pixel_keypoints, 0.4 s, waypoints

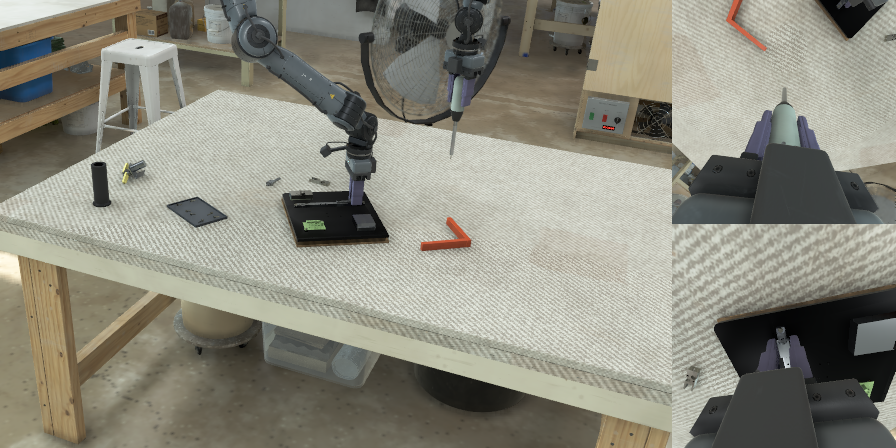R 52 -69 2056, -6 89 45, 20 45 -87, 19. L 322 -327 2003, -5 89 45, -66 -37 65, 35. Base. Camera 1663, 6 -89 -45

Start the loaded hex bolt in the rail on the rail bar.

R522398500517455502521466497 L627244500618311494624314505 B500500500
